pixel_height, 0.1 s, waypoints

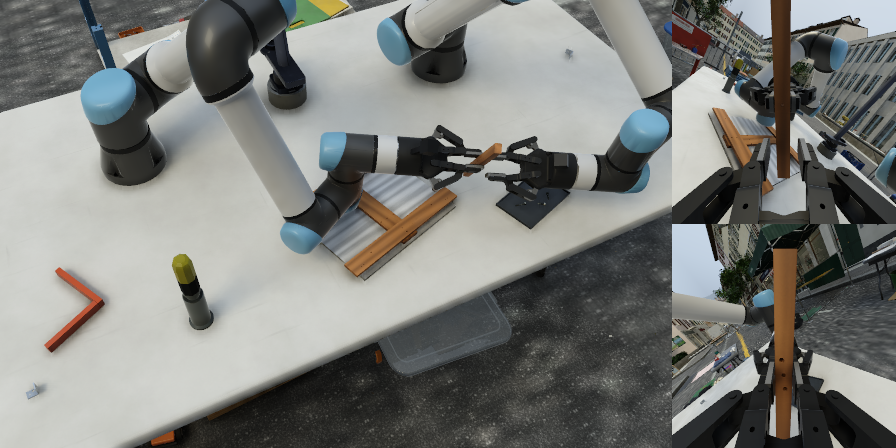R 258 888 861, 100 7 -3, -6 52 -85, 18. L 322 929 882, -100 -7 3, 6 -52 85, 31. Camera 1073, -1 78 62, 100 1 0

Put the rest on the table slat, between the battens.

R470160185500500500482 L490166147
